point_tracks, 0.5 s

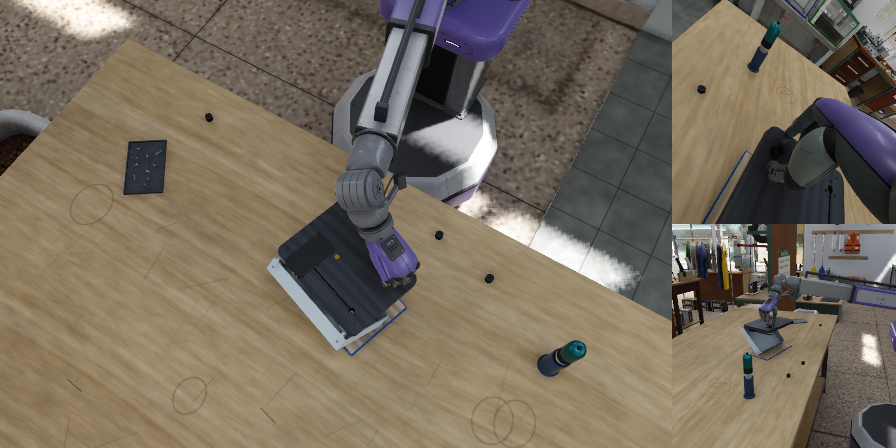R 120 88 1170, -1 36 93, 63 73 -28, 13, tips 15 25 122, 15 71 123, 6 36 87, -9 31 78, -18 32 70. Base. Camera 1300, -2 -39 -92
0: (403.0, 247.7, 1.058)
1: (390.6, 261.2, 1.175)
2: (401.8, 274.0, 1.165)
3: (0.015, 0.025, 0.122)
4: (0.015, 0.071, 0.123)
5: (0.006, 0.036, 0.087)
6: (-0.009, 0.031, 0.078)
7: (-0.018, 0.032, 0.070)
base: (0.000, 0.000, 0.000)

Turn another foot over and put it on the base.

0: (429.2, 238.4, 1.055)
1: (408.0, 255.0, 1.169)
2: (418.6, 268.5, 1.160)
5: (0.006, 0.036, 0.086)
7: (-0.018, 0.033, 0.071)
